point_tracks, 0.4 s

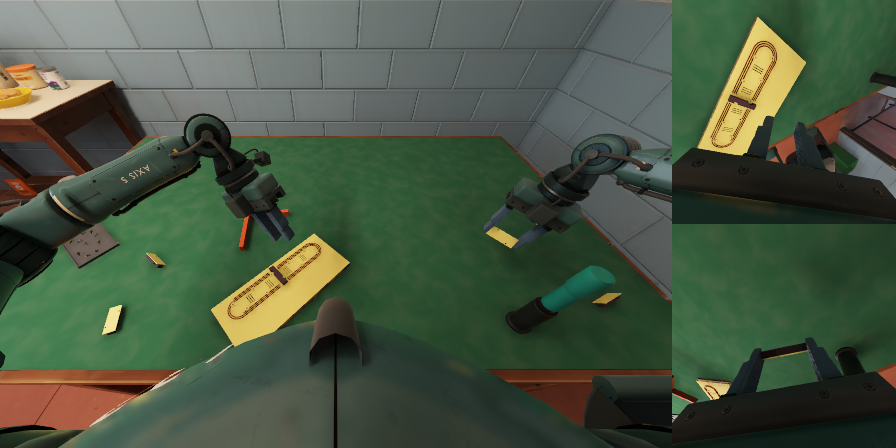R 384 24 513, -24 65 72, 79 56 -24, 58. L -112 20 456, 42 76 49, 80 -6 -60, 31. Base. Head 0 48. Camera 514, 0 -67 -74
0: (552.1, 194.6, 0.426)
1: (486.4, 223.7, 0.522)
2: (519.7, 243.3, 0.503)
10: (243.2, 182.8, 0.397)
11: (288.5, 232.4, 0.441)
12: (272.3, 233.2, 0.471)
base: (0.000, 0.000, 0.000)
head: (-0.001, 0.836)

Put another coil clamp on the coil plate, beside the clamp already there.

0: (526.0, 191.5, 0.403)
1: (457.5, 223.1, 0.477)
2: (481.8, 236.6, 0.490)
10: (238.2, 158.5, 0.396)
11: (295.6, 199.0, 0.407)
12: (280.7, 213.7, 0.434)
head: (-0.004, 0.835)
